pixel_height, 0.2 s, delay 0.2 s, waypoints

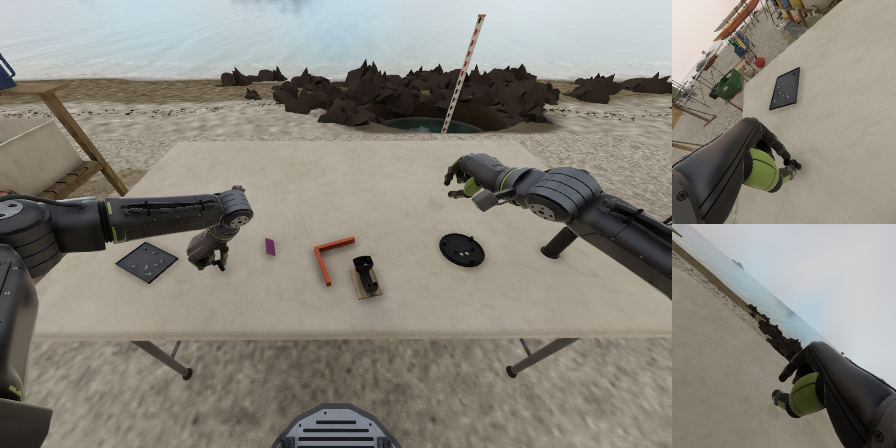R 272 338 458, -13 87 48, -22 -50 84, 5, tips 15 33 124, 16 62 125, 6 44 74, -10 41 66, -21 39 59. L -323 530 383, 0 100 0, 100 0 9, 2, tips 15 -34 124, 16 -57 126, 6 -44 69, -10 -41 61, -21 -40 56. Base. Head 0 45. Camera 580, 0 71 71, 100 0 0

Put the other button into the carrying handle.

R450186242500500500501t500500500i499500500m500500500r500500499l500500500 L211252086500500500498t500497499i500504499m500500501r500500500l500500500 B500500500
